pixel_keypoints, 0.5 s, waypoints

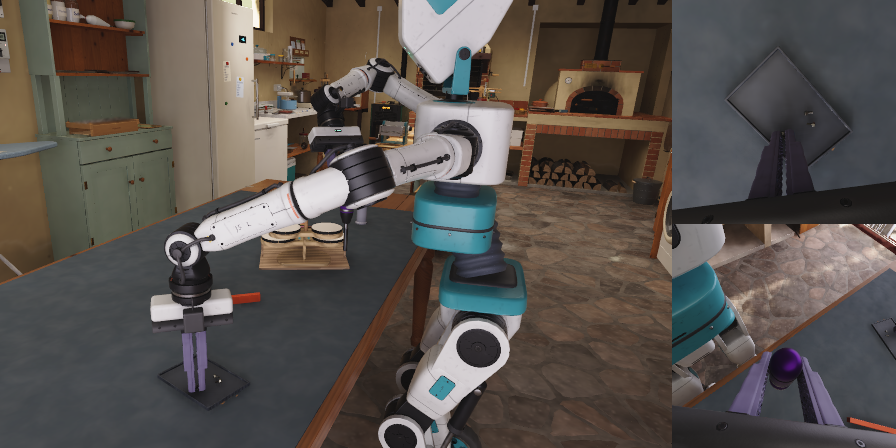R 31 -82 1190, 23 93 -30, -91 9 -41, 35. L -247 280 866, -4 96 29, 95 -6 31, 6. Base. Camera 1311, 4 -96 -29

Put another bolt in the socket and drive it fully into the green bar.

R501382500520447498504448502 L357635524369722524351726522 B500500500
